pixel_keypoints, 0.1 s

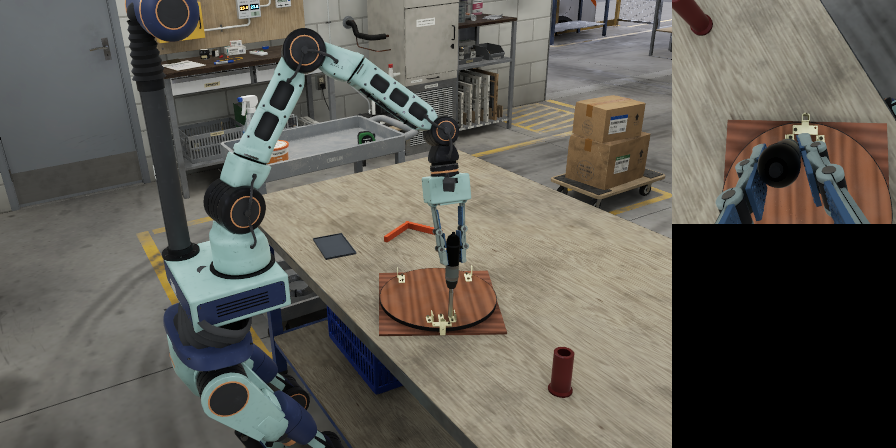R 267 69 1465, 11 99 11, -98 13 -18, 30. Base. Camera 1635, -6 -91 -41

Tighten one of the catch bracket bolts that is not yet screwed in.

R610466500623541499608545501 B500500500
